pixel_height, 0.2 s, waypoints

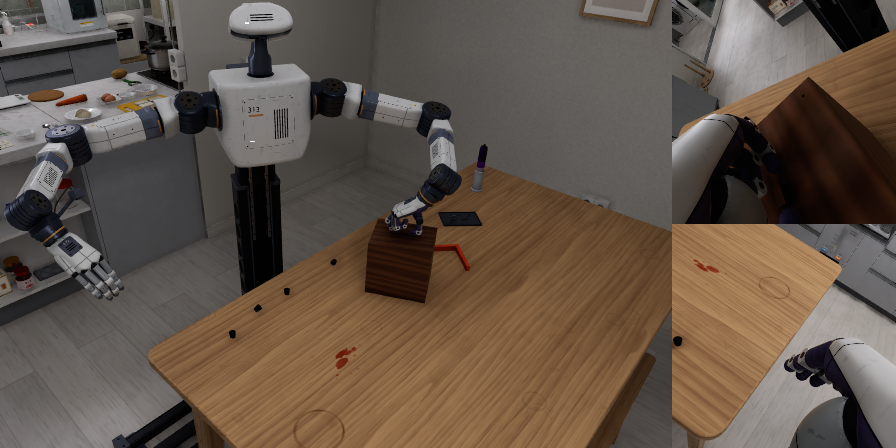R -538 793 1003, 14 97 21, 84 0 -55, 96, tips 15 -12 123, 21 106 124, 4 106 125, -13 107 122, -28 104 102. L 227 879 1357, 0 99 -13, 96 -4 -27, 19, tips 17 -24 107, 17 -71 108, 6 -44 70, -10 -41 62, -21 -40 57. Base. Camera 1065, 1 53 85, 100 -2 0

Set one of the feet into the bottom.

R101278272 L403233188500501500501t500500500i500500500m500500505r500501504l500500502 B500500500
